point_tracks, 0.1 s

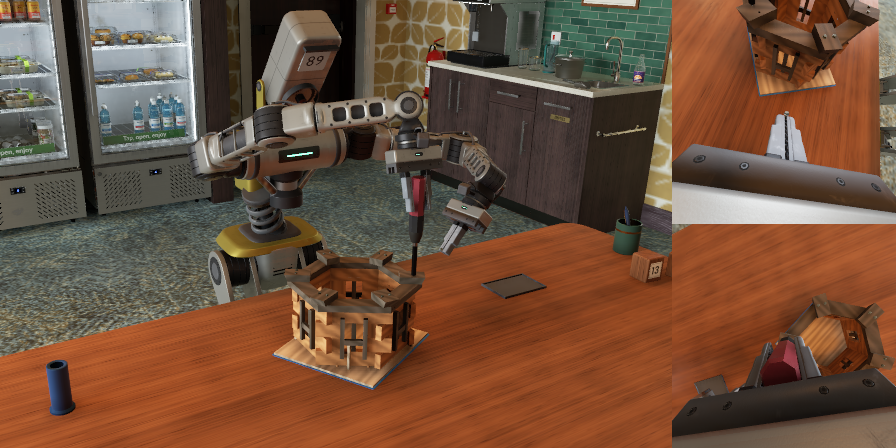R 174 -39 1524, 11 99 6, -92 13 -38, 30. L 269 61 1756, -54 83 -11, -59 -28 76, 2. Base. Camera 827, 1 -94 -34
0: (411.7, 147.6, 1.516)
1: (427.7, 203.0, 1.533)
2: (407.2, 205.7, 1.514)
10: (471.0, 207.0, 1.769)
11: (442.3, 246.6, 1.764)
12: (448.5, 249.3, 1.748)
base: (0.000, 0.000, 0.000)

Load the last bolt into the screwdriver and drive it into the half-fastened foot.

0: (412.1, 150.0, 1.517)
1: (421.8, 206.1, 1.529)
2: (413.5, 207.2, 1.521)
10: (471.2, 207.2, 1.769)
11: (442.7, 246.9, 1.764)
12: (448.6, 249.4, 1.748)
